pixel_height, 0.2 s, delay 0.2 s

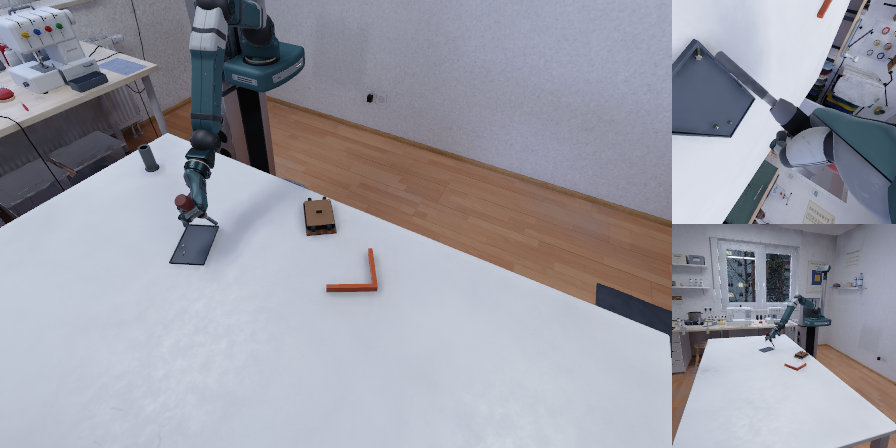R -409 664 657, -69 43 -59, 69 12 -71, 0, tips 35 65 102, 20 40 64, 5 40 63. Base. Camera 780, 1 71 70, 100 -2 0

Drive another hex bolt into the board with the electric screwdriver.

R181207141470495512500t500501500i500509494m500505497 B500500500
